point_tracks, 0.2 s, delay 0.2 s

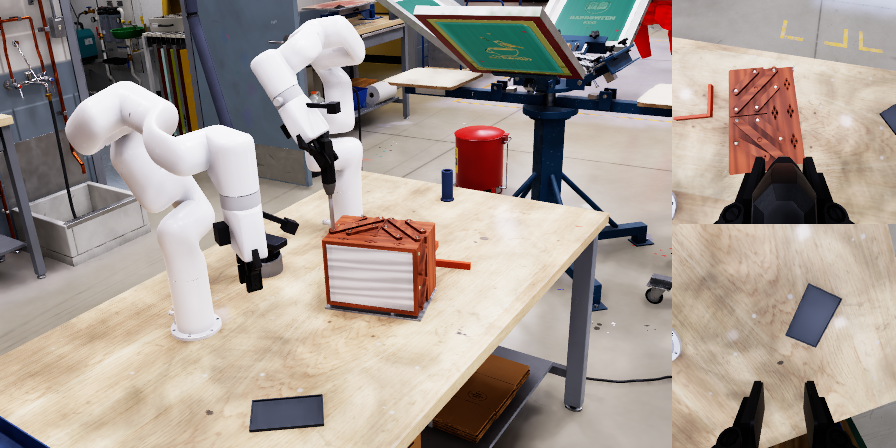R -168 100 1378, 6 92 39, 43 33 -84, 34. L -27 -165 1701, 54 84 7, -45 36 -81, 32. Camera 907, -7 -92 -39
0: (241.8, 217.4, 1.332)
1: (244.4, 268.8, 1.401)
2: (253.6, 279.5, 1.355)
10: (297.0, 112.2, 1.692)
11: (318.9, 157.6, 1.680)
12: (328.9, 151.5, 1.722)

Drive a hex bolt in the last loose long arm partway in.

10: (297.1, 111.9, 1.691)
11: (321.7, 155.8, 1.694)
12: (325.6, 153.4, 1.710)
